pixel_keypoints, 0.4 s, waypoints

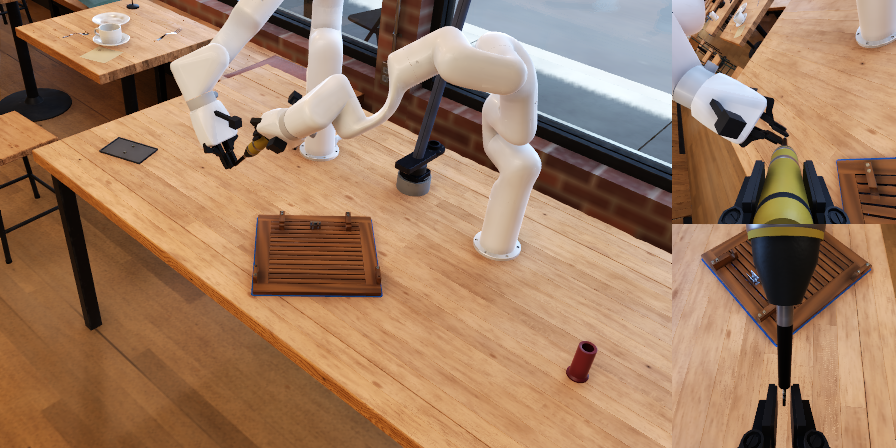R -287 -175 1832, 39 89 24, -61 45 -65, 12. L -172 -212 1697, -50 10 86, 79 46 41, 33. Camera 1137, 6 -80 -60

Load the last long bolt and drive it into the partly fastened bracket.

R372335500396393501386402498 L451354499433373495427366503
